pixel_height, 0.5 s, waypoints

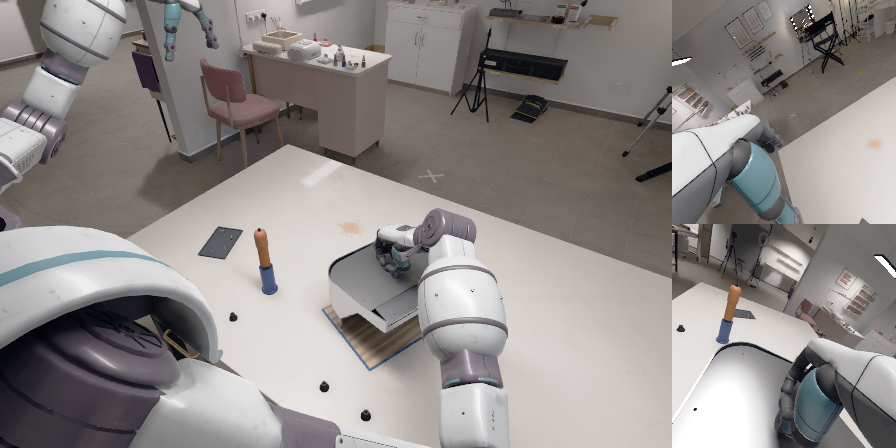R 119 711 701, -12 99 6, -44 -11 89, 0, tips 24 44 133, 28 67 136, 9 55 79. L -391 285 1110, 0 100 0, -58 0 -81, 119, tips 21 14 152, 30 -130 154, 6 -130 154. Base. Camera 884, -1 63 78, 100 1 0

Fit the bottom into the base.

R384266173499499502501t505515492i503485489m500500500 L191047599 B500500500
